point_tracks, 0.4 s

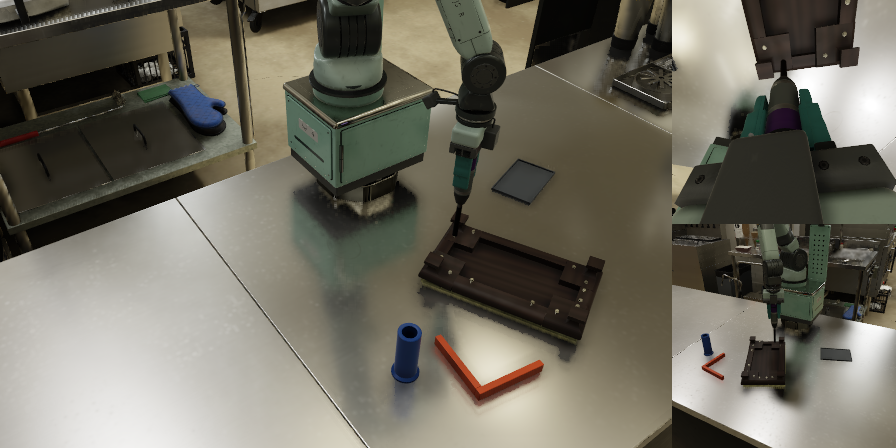R 242 -91 1173, 0 76 65, -45 58 -68, 33. Camera 882, 0 -76 -65
0: (472.7, 119.3, 1.095)
1: (467.9, 167.3, 1.191)
2: (459.1, 182.1, 1.155)

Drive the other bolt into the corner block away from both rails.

0: (471.6, 121.1, 1.097)
1: (464.4, 173.3, 1.182)
2: (461.1, 178.9, 1.168)
